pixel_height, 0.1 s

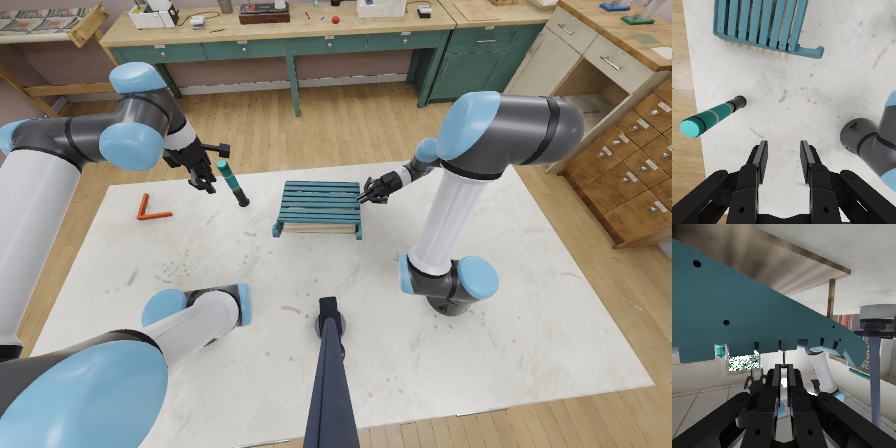R 104 723 529, -87 16 -46, 47 3 -88, 6. L -359 518 436, 0 100 0, 21 0 -98, 36. Camera 847, 0 87 50, 100 0 0

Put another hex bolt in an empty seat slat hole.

R362197123500500500494 L208181330
